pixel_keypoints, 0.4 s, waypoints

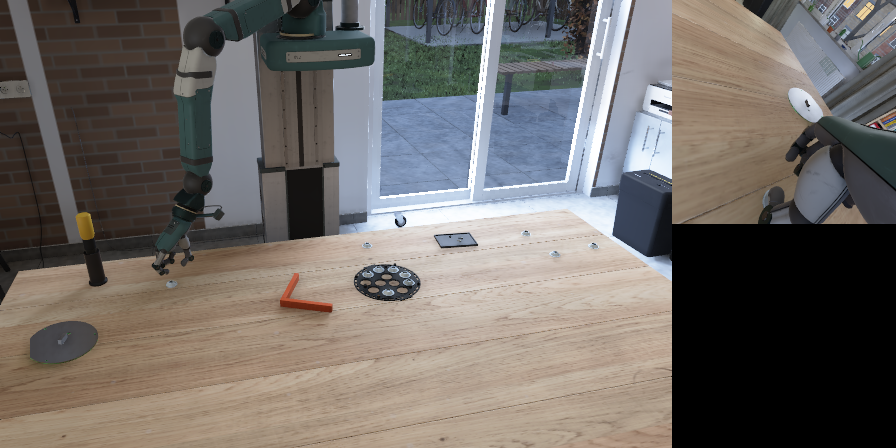R -417 122 1441, 0 89 45, -64 35 -69, 23, tips 16 21 107, 17 73 108, 7 43 74. Base. Camera 803, -1 -89 -45

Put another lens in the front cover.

R328524528343577527327588526t500500500i500500500m500500500
